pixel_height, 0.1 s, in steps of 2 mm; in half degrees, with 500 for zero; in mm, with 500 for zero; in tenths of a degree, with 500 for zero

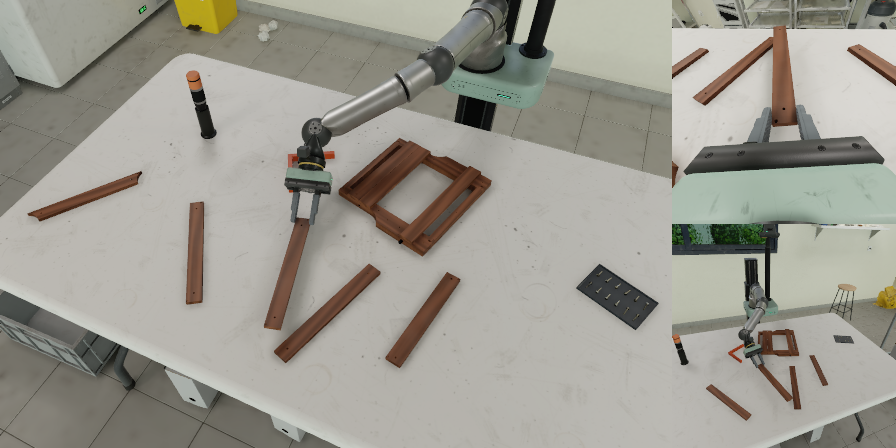R -113 1033 868, -16 47 -87, -98 0 18, 35. Base. Camera 1849, -2 77 63, 100 3 0

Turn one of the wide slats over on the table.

R302215413500500500487 B500500500
